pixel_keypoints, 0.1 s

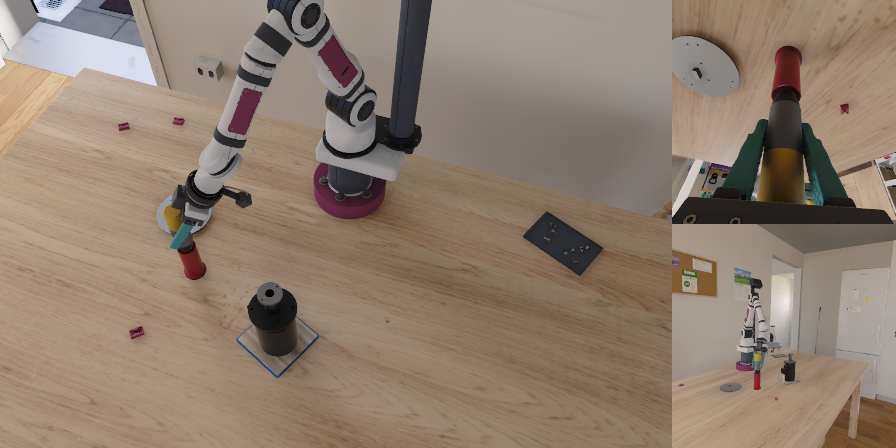R -316 19 1183, -49 52 70, 5 82 -57, 37. Camera 1118, -1 -58 -82

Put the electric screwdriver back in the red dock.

R361464502344490506340538497
